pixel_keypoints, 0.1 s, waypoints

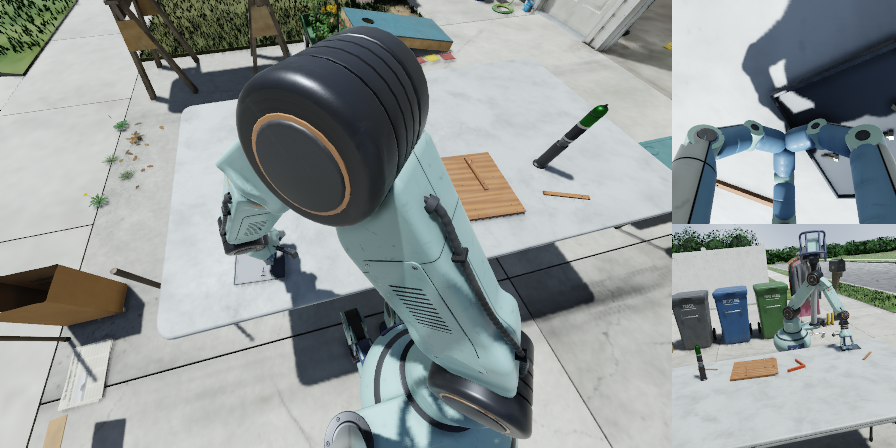R -198 66 685, -5 19 98, -78 60 -16, 0, tips 0 -7 132, 7 5 133, -6 4 132. Base. Head -14 62. Camera 650, 0 -47 -88

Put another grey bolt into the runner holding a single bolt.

R423523495437529495431535495t500503499i497498498m504498497 B500500500 E499499
